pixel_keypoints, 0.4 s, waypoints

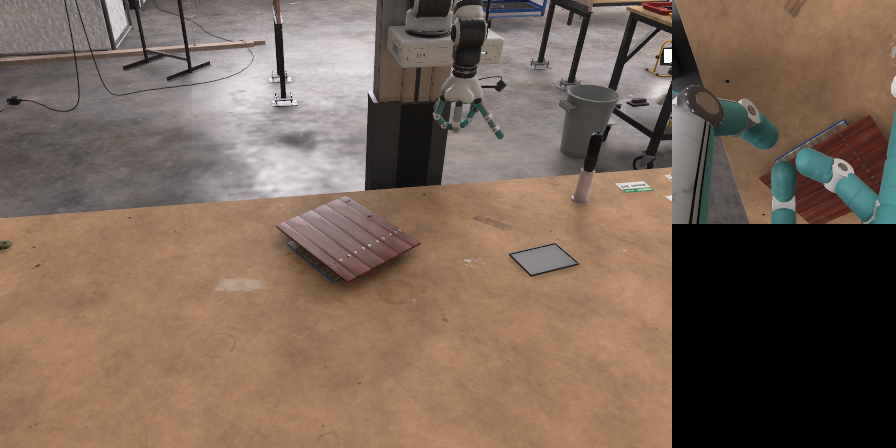R 323 -253 1416, 2 82 58, -80 36 -49, 19, tips 0 -20 133, 112 -36 130, 10 13 133, -10 13 133, -112 -36 129. Base. Camera 864, 0 -83 -56

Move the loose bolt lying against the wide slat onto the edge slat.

R564300479566362478557367481t500504500i502500498m500500500r500500500l499500500
